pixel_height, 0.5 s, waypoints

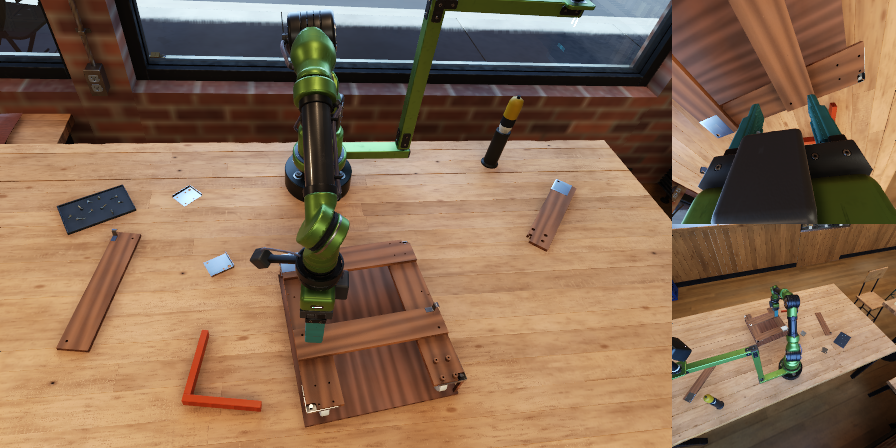R 20 652 377, 0 100 0, -1 0 -100, 64. Camera 778, 6 74 67, 100 -8 0

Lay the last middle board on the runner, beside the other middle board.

R220299107500568499508
